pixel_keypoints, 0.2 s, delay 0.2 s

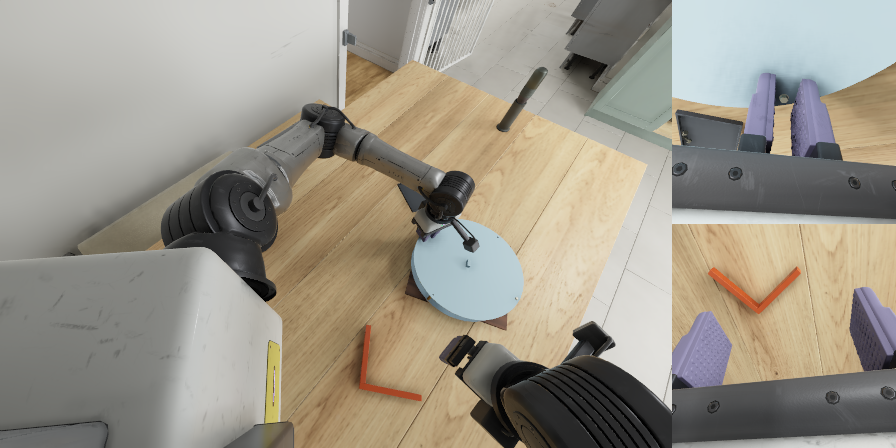R 199 209 342, 12 38 92, 70 62 -35, 94. L 243 22 693, 0 50 87, -91 36 -21, 16. Base. Camera 674, 0 -50 -87

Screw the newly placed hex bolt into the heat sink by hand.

R701769500 L605474500585513502592509498 B500500500
